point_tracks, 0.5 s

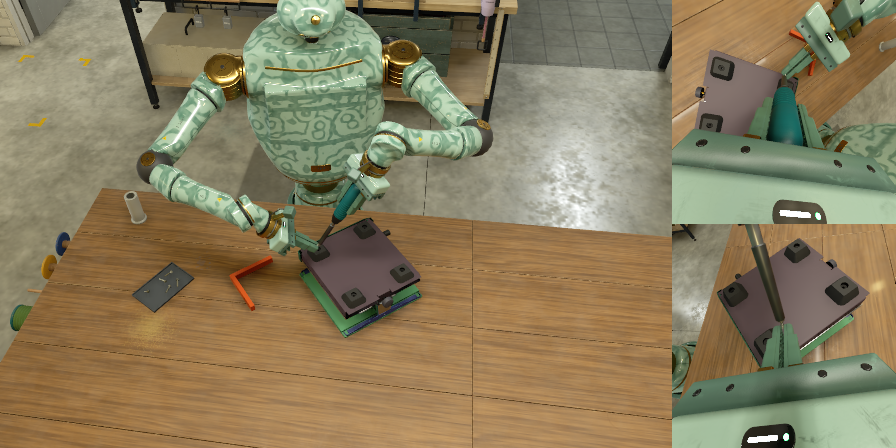R -61 57 1603, 77 39 49, 8 71 -69, 3. L 28 -49 1506, -45 65 62, -55 -74 38, 31. Base. Camera 1385, -3 -68 -73
0: (273.2, 227.0, 1.544)
1: (311.1, 241.8, 1.611)
2: (311.6, 248.3, 1.595)
10: (370.2, 168.2, 1.432)
11: (340.6, 195.2, 1.516)
12: (352.3, 210.7, 1.496)
base: (0.000, 0.000, 0.000)

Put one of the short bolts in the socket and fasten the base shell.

0: (269.8, 229.1, 1.549)
1: (310.3, 241.4, 1.609)
2: (310.7, 247.2, 1.595)
10: (370.2, 168.1, 1.432)
11: (341.6, 196.5, 1.514)
12: (351.0, 208.9, 1.498)
